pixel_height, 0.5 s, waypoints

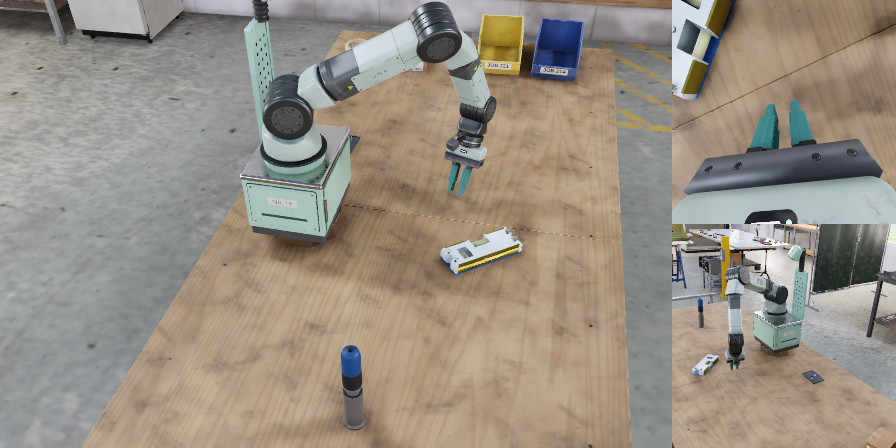R 265 1116 1446, -23 92 -31, -86 -4 51, 20. Camera 1183, -3 65 76, 100 5 0

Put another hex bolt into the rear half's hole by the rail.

R418156067497433488500
